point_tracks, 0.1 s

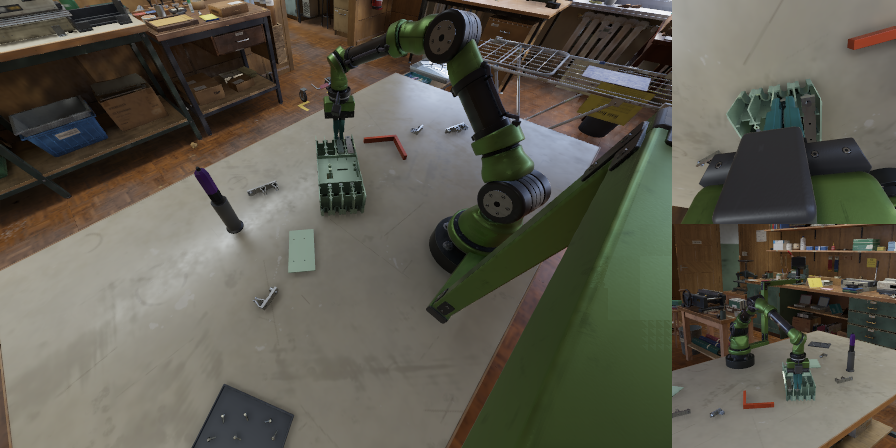R 9 -316 794, 0 59 81, 100 -7 5, 7. Camera 536, 0 -58 -81
0: (338.1, 98.7, 0.697)
1: (333.8, 134.0, 0.793)
2: (341.4, 133.7, 0.795)

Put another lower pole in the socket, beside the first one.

0: (338.1, 99.7, 0.699)
1: (334.7, 134.8, 0.796)
2: (340.4, 134.5, 0.797)
